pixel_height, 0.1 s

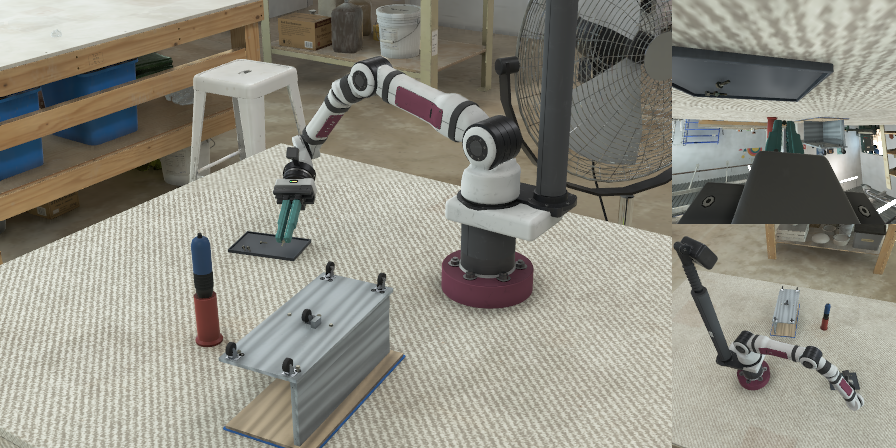R -132 838 1821, -18 46 -87, 97 -7 -24, 6. Camera 887, -1 41 91, 100 3 0

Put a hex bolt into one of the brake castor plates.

R278233072512494482498
